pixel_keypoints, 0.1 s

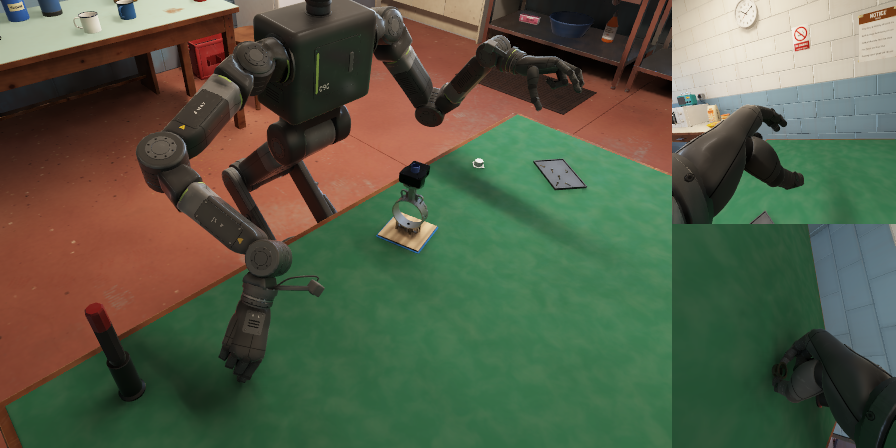R -179 274 950, -38 71 59, 3 65 -76, 10, tips 15 30 123, 15 66 125, 6 44 68, -10 41 60, -21 40 55. L 548 -316 1233, 28 94 -19, -75 34 56, 80, tips 15 1 124, 24 -94 125, 6 -94 125, -10 -40 66, -21 -39 60. Base. Camera 835, 0 -77 -64

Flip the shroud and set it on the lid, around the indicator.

R424657499407703498405719502t500502500i500496499m500500499r500500500l500500499 L701245500t500500500i500500500m500500500l500500499 B500500500
